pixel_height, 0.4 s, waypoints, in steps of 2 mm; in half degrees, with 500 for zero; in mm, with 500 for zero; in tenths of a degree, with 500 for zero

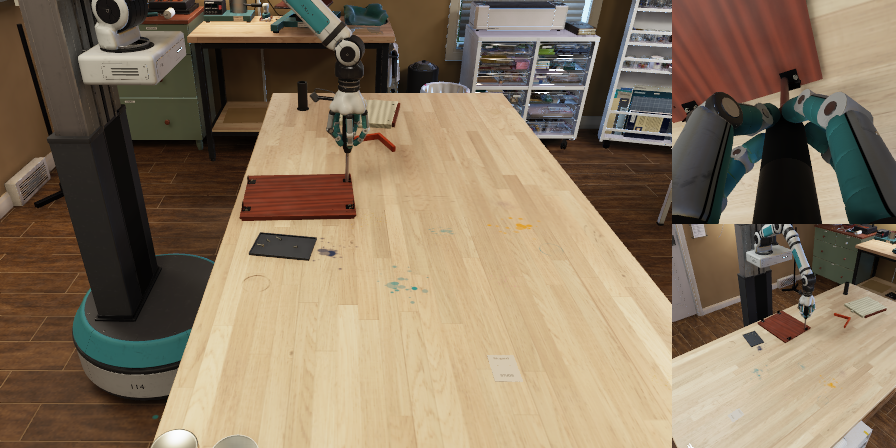R 31 604 1462, -2 100 0, 94 2 35, 26, tips 0 -19 146, 16 -11 146, 18 13 145, -7 21 146, -21 0 146. Base. Camera 1505, 0 52 86, 100 0 0

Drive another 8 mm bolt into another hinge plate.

R346140449501500501485t500510494i487507491m490490492r507486491l515502491 B500500500
